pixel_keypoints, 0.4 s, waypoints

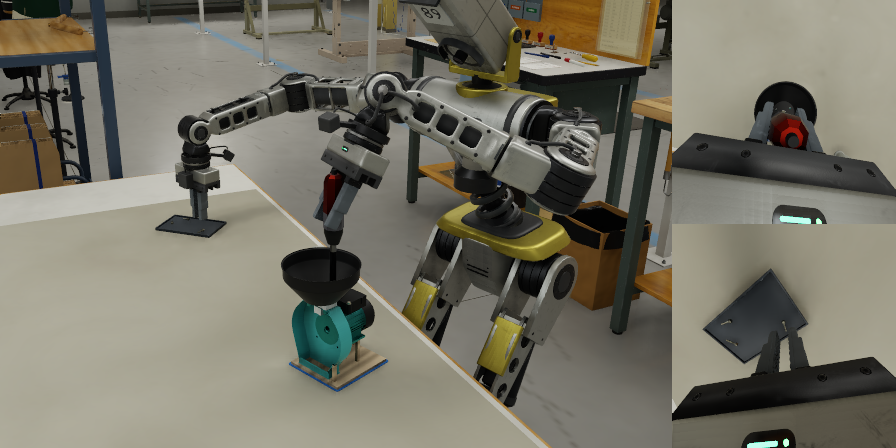R -330 -26 1830, -1 92 39, 75 26 -61, 13. L -13 -11 1171, -43 89 12, -46 -33 82, 30. Base. Camera 724, 1 -93 -38

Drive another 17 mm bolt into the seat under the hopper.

R361416501 L524382500487484489494490511 B500500500
